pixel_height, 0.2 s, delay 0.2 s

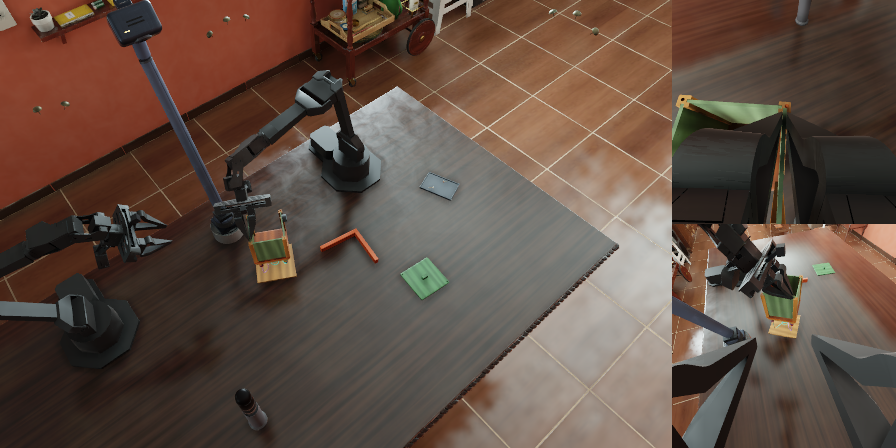R -452 993 671, 71 63 33, 42 -1 -91, 50. L -269 1111 740, 12 78 -62, -98 0 -19, 2. Camera 1317, -3 82 57, 100 3 0

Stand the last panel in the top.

R163234323500500500501 L249237199500500500498
